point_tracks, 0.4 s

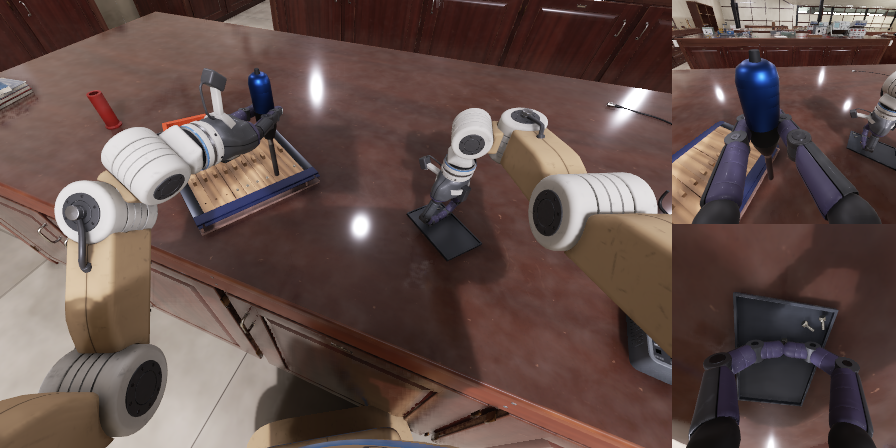R 236 -7 702, 0 64 77, 84 -42 35, 0, tips 0 -8 128, 0 7 128. L -99 -187 508, 50 -52 70, 87 35 -36, 14, tips 0 -8 150, 0 -39 157. Base. Head -8 50. Camera 535, 0 -64 -77
0: (450.7, 182.0, 0.610)
1: (432.4, 221.8, 0.698)
2: (438.5, 218.3, 0.705)
3: (0.000, -0.008, 0.128)
4: (0.000, 0.007, 0.128)
10: (223.4, 134.7, 0.424)
11: (284.9, 114.8, 0.501)
12: (269.0, 110.5, 0.514)
13: (0.000, -0.008, 0.150)
14: (0.000, -0.039, 0.157)
base: (0.000, 0.000, 0.000)
head: (-0.141, 0.874)

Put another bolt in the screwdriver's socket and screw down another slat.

0: (450.2, 183.6, 0.612)
1: (431.9, 223.1, 0.701)
2: (438.0, 219.5, 0.708)
3: (0.000, 0.000, 0.124)
4: (0.000, -0.005, 0.122)
10: (223.2, 134.4, 0.423)
11: (281.5, 113.7, 0.503)
12: (272.0, 111.1, 0.510)
13: (0.004, -0.058, 0.108)
14: (-0.004, 0.026, 0.138)
head: (-0.140, 0.874)
